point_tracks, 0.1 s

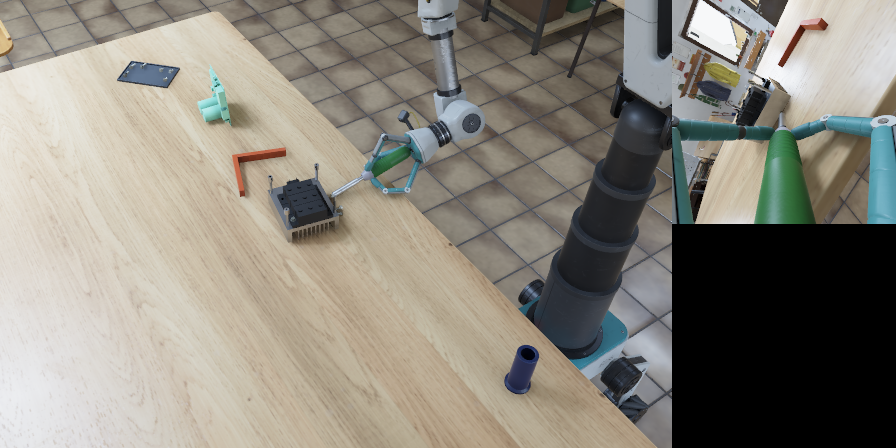R 54 -103 1650, -86 50 -7, 27 57 77, 21, tips 0 -18 165, 14 8 165, -15 8 165. Base. Camera 1141, 1 -69 -72
0: (402.1, 153.7, 1.658)
1: (355.9, 173.4, 1.634)
2: (360.3, 184.4, 1.666)
3: (0.000, -0.018, 0.165)
4: (0.014, 0.008, 0.165)
5: (-0.015, 0.008, 0.165)
base: (0.000, 0.000, 0.000)

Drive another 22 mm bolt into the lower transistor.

0: (400.0, 154.6, 1.657)
1: (354.6, 176.5, 1.639)
2: (357.5, 183.5, 1.659)
3: (0.000, 0.000, 0.155)
4: (0.001, -0.001, 0.156)
5: (0.007, -0.009, 0.147)
